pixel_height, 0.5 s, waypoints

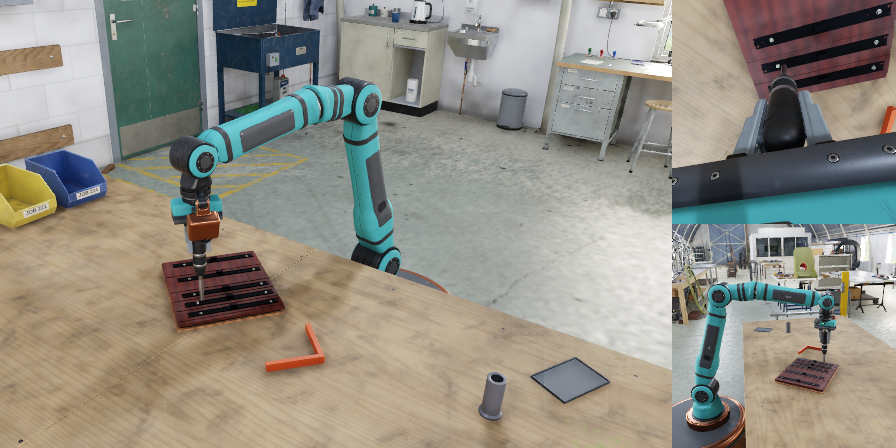R -297 674 1269, 0 100 0, 93 0 37, 32. Base. Camera 858, 2 43 90, 100 -5 0

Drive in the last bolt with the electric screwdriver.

R193247182500500500468
